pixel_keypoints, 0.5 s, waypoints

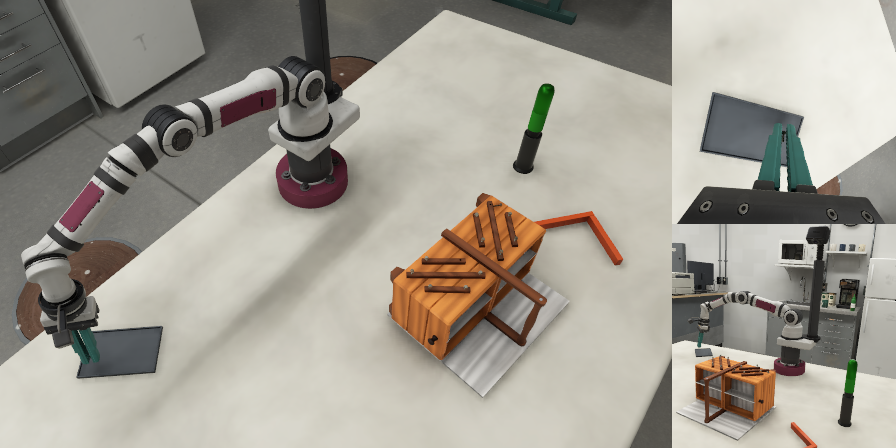R -457 245 970, -3 76 65, -97 14 -21, 6. Camera 921, -6 -63 -78

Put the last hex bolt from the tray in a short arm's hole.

R267607509299661514289671510
